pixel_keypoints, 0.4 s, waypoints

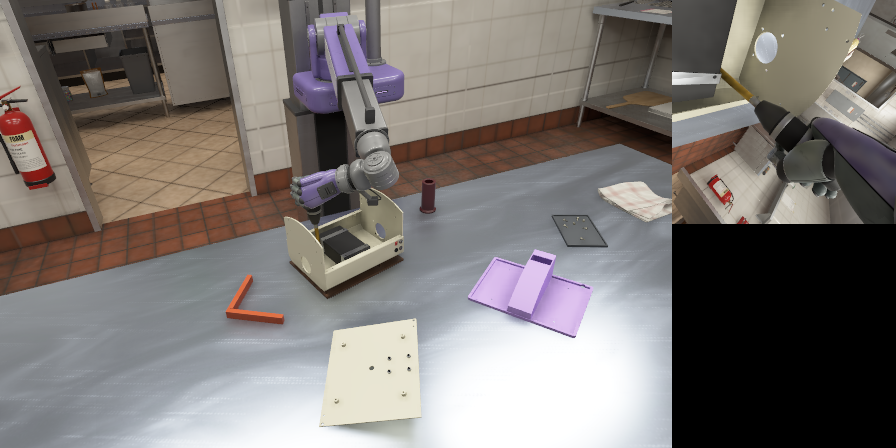R -96 -82 1124, -61 -22 76, -69 61 -38, 0, tips 37 65 102, 19 31 75, 5 29 74, -8 26 68, -19 28 64. Base. Camera 711, -6 -84 -53

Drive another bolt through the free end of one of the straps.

R490466505465449505459456505t497510494i500499477m501499499r500503484l502501500 B500500500
